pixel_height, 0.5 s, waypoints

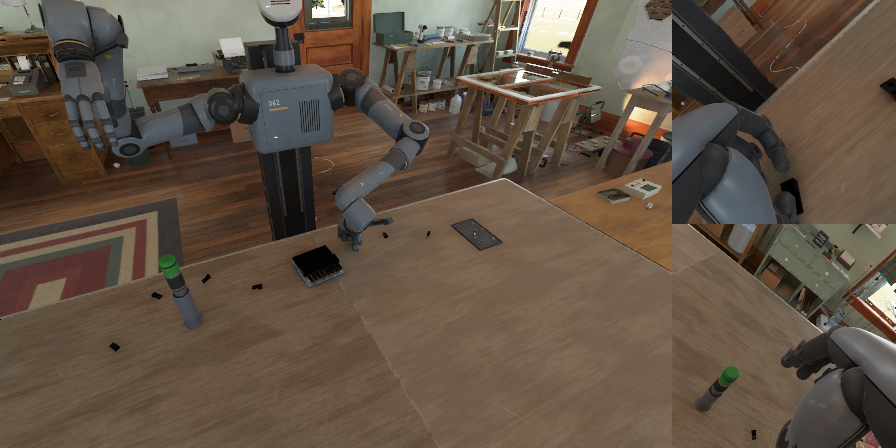R -482 254 672, 0 100 0, 38 0 -92, 96, tips 17 -13 122, 29 106 123, 6 107 125, -18 107 121. L 43 715 831, 0 100 0, 30 0 -95, 8, tips 17 -29 107, 25 -64 109, 6 -44 75, -13 -40 67. Base. Camera 722, -1 60 80, 100 2 0

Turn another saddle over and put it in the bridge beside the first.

R109130467t500500500i500500500m500500500r500500500 L351245003500500500501t500500500i500500500m500500500r500500500 B500500500
